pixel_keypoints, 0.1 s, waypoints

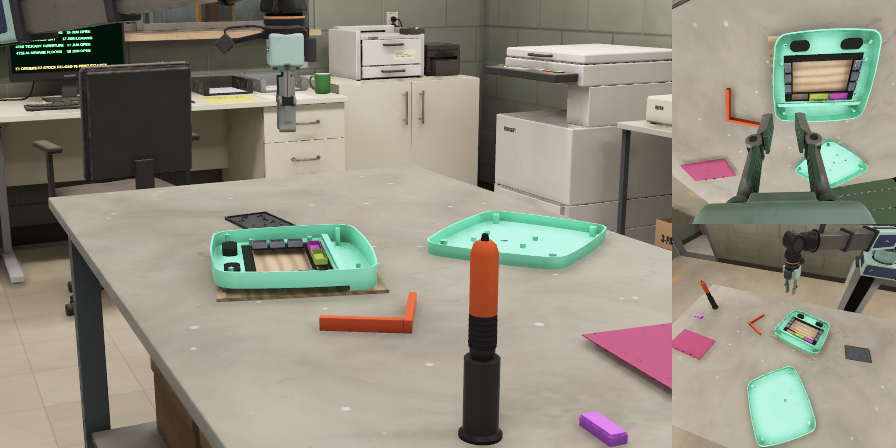R -77 -161 1520, 1 97 23, -14 -22 96, 28. Base. Camera 473, -1 -97 -23

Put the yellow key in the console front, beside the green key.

R448229500451349500448343500 B500456500
